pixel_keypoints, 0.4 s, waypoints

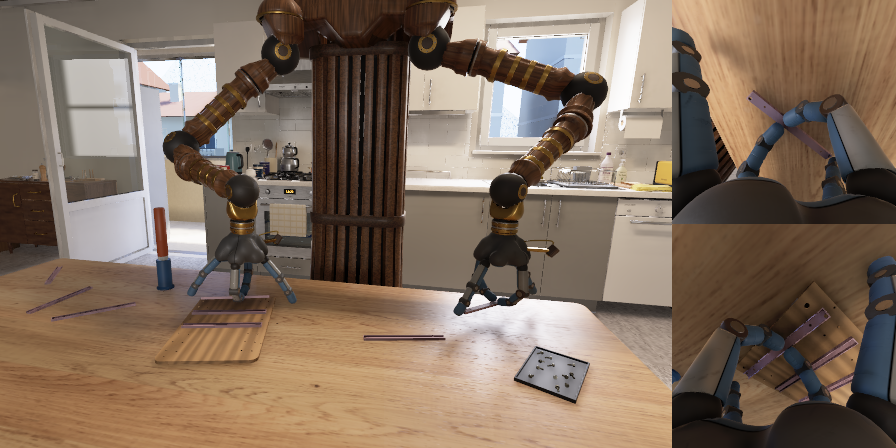R -246 193 993, -6 97 23, -3 23 -97, 7, tips 0 -13 163, 132 0 168, 0 13 163, -132 0 168. L 402 197 947, -1 98 20, 47 18 -86, 7, tips 0 13 163, 137 0 165, 0 -14 163, -132 0 169. Base. Camera 408, 1 -98 -20

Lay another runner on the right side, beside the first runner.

R406543500407606496404610504t500502498i500500500m500499500r500500500 L663547500662618503655614497t500499499i501500499m500504498r495500496 B500500500
